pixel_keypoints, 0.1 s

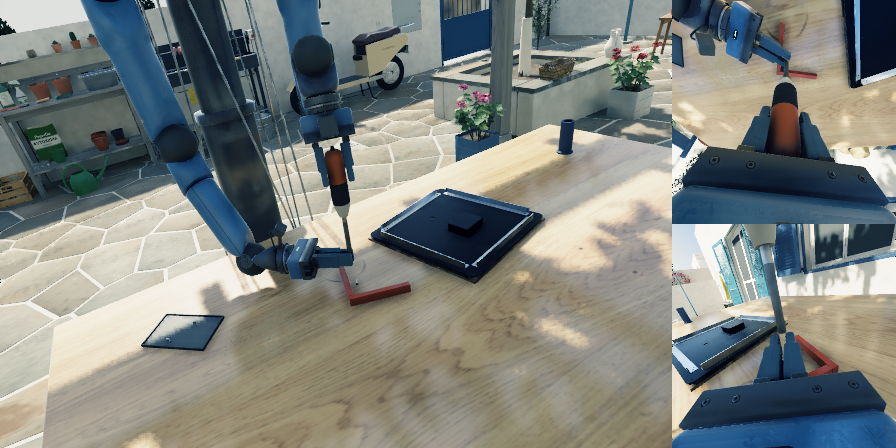R 25 72 906, 97 -4 -24, -19 51 -84, 8. L 4 -89 803, 21 96 20, 98 -21 1, 39. Base. Camera 1342, -16 -86 -49

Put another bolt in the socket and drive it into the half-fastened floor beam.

R458550501510544498509553504 L488333499514423499488432499 B500500500
